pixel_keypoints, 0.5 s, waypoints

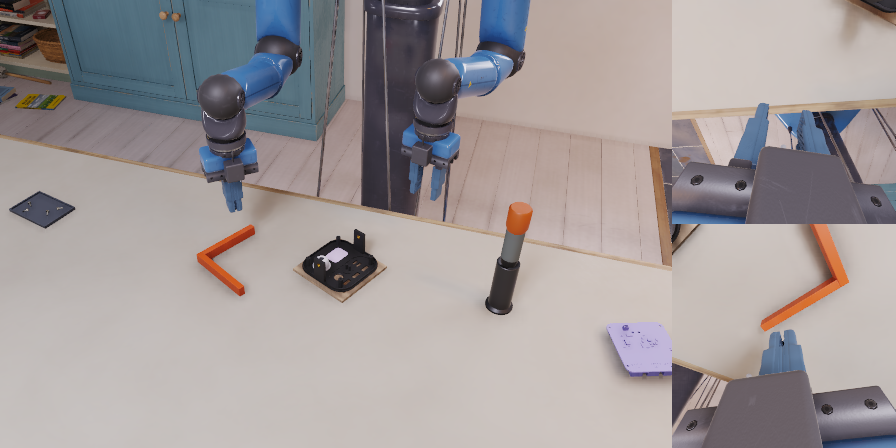R -194 -40 1193, -1 78 63, -92 24 -30, 3. L 173 -68 1203, 0 78 62, -84 -34 43, 33. Base. Camera 807, 0 -78 -62

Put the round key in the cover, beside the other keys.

R470429441477504450467517440 L594364500576439500600452500 B500500500
